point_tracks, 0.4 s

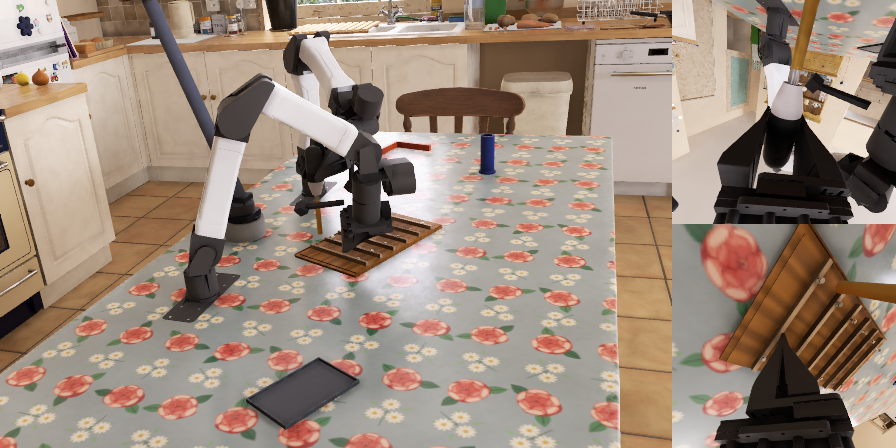R 20 52 1443, 2 72 69, -15 -68 72, 0. L -49 -101 1439, -69 46 -55, 69 22 -69, 36. Camera 1389, -7 -92 -38
0: (343.8, 206.0, 1.360)
1: (345.2, 250.9, 1.436)
2: (343.7, 244.3, 1.450)
10: (350.4, 152.4, 1.505)
11: (320.8, 177.7, 1.419)
12: (303.1, 173.1, 1.458)

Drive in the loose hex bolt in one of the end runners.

0: (343.9, 205.9, 1.360)
1: (345.2, 250.8, 1.436)
2: (343.7, 244.2, 1.451)
10: (350.1, 153.0, 1.504)
11: (318.9, 178.0, 1.422)
12: (304.4, 174.2, 1.454)
